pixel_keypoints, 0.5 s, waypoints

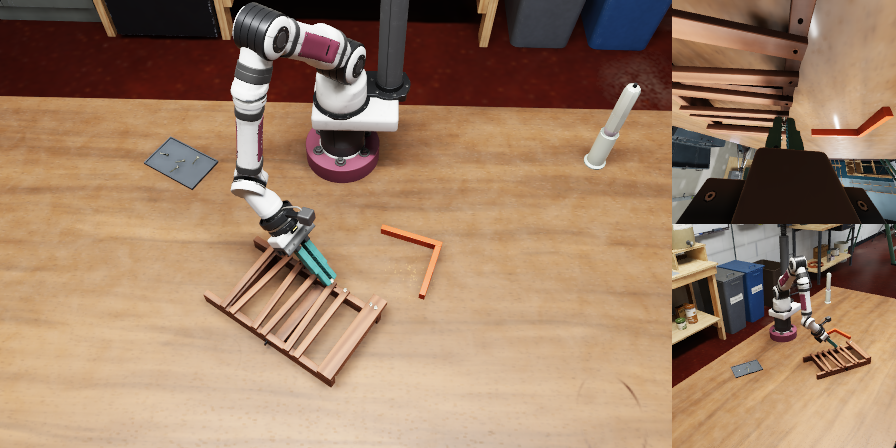R -17 103 1160, 57 72 40, 58 -69 44, 6. Camera 1084, -3 -55 -84

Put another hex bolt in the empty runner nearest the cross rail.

R457515501490586502496576500
